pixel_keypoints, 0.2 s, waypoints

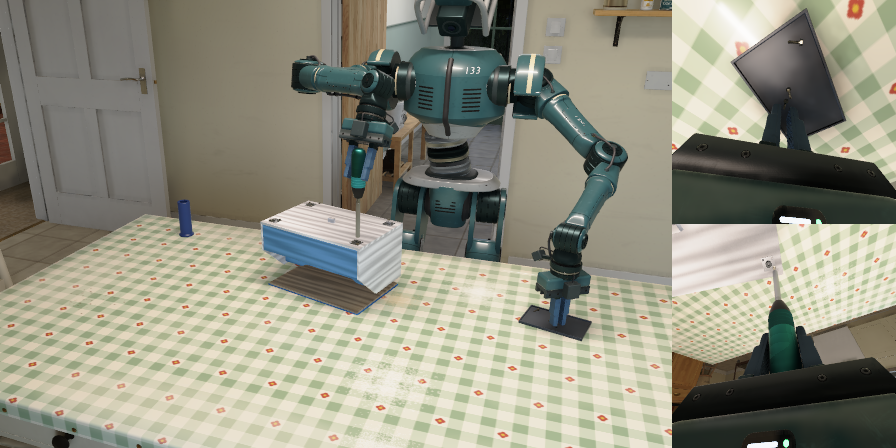R 47 -113 1376, -23 97 -3, 85 19 -49, 34. L 523 225 1434, 0 93 37, 98 -8 20, 10. Base. Camera 757, 0 -93 -36

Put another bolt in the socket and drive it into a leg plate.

R532347500515423494524425506 L726573500 B500500500
